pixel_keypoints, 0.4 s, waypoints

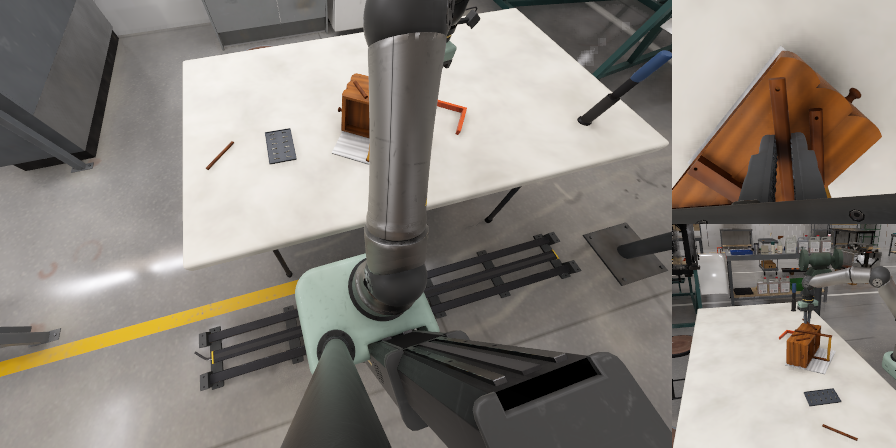R 246 -407 657, 0 40 91, 41 83 -37, 11. Base. Camera 628, 0 -40 -91

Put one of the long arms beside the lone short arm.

R598225508579291504583298509 B500500500
